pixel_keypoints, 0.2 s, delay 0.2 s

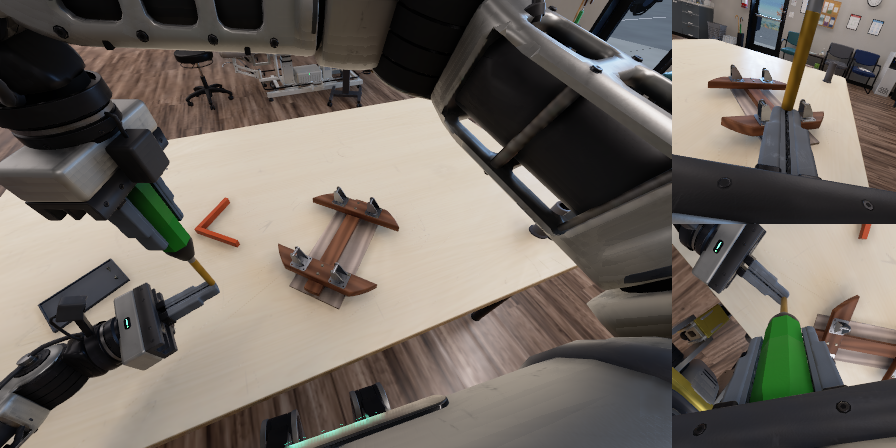R -204 2 281, 0 64 77, 0 -77 64, 33. L -212 109 401, 81 -45 38, 59 62 -52, 1. Base. Head -15 50. Camera 522, 0 -64 -77

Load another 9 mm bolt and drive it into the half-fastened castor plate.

R243355495317523508334480485 L293662502377607495371585509 B500500500
